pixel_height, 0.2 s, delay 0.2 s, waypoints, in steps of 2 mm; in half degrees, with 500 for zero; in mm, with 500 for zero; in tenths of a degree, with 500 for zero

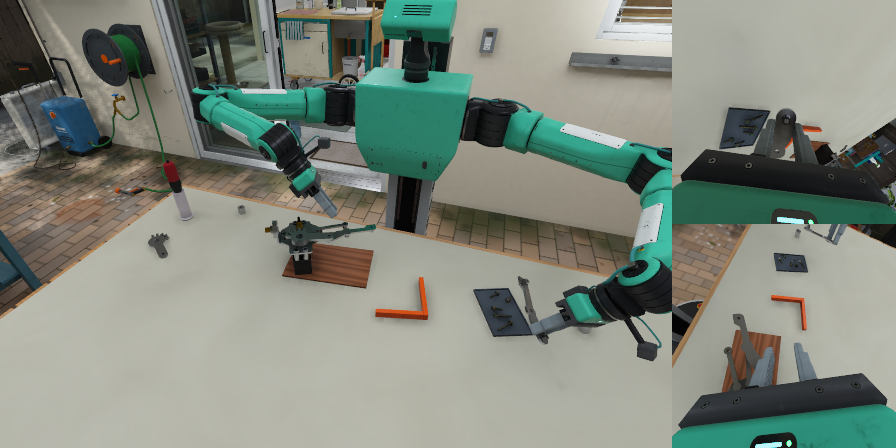R -24 514 730, 59 77 -24, 2 -31 -95, 29. L 410 632 454, -53 83 20, -84 -46 -30, 26. Base. Camera 1510, -2 61 79, 100 3 0

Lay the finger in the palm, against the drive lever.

R333206504493498486499 L516313448512492511491 B500500500
